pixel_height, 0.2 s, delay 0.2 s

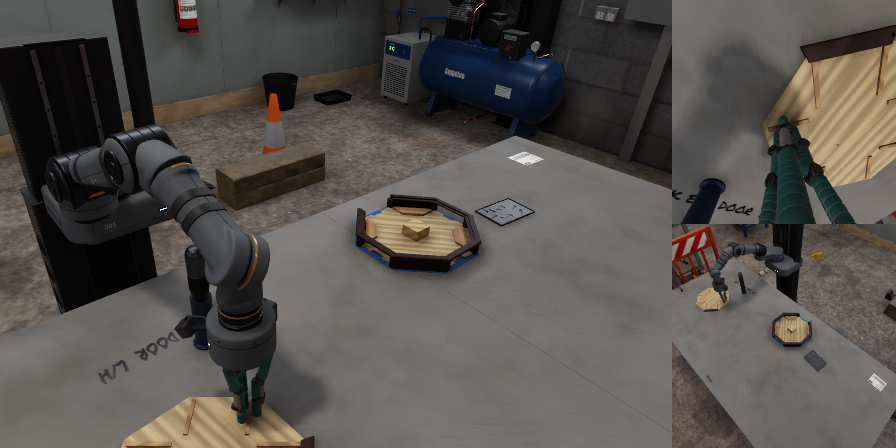R -119 698 556, 0 100 -1, 53 -1 -85, 14. Base. Camera 715, 2 52 85, 100 -4 0

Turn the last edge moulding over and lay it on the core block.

R258387017501481500493 B500500500
